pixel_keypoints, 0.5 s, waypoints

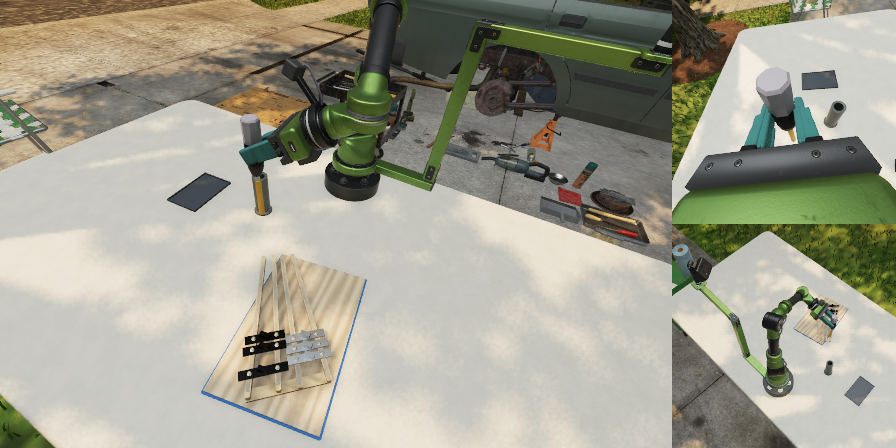R -143 -130 530, -86 14 49, 29 -64 71, 29. Camera 562, 8 -72 -69

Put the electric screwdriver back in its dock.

R448319642407342685415338640
